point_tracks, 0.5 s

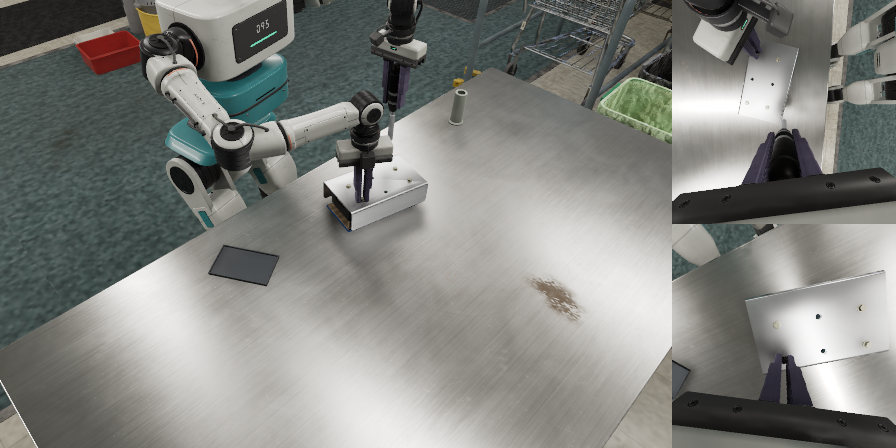R 66 -71 1349, 0 71 70, 98 -13 14, 9. L 149 -321 1376, -1 71 70, -80 -43 43, 30. Base. Camera 1745, 1 -71 -70
0: (362.9, 157.5, 1.265)
1: (355.4, 195.9, 1.347)
2: (366.6, 194.5, 1.351)
10: (396.8, 55.9, 1.291)
11: (384.5, 96.0, 1.386)
12: (400.9, 102.4, 1.365)
base: (0.000, 0.000, 0.000)

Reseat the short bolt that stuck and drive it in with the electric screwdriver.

0: (362.9, 158.4, 1.267)
1: (357.1, 196.5, 1.350)
2: (364.8, 195.5, 1.352)
10: (397.0, 55.7, 1.291)
11: (387.2, 96.8, 1.382)
12: (398.4, 101.2, 1.368)
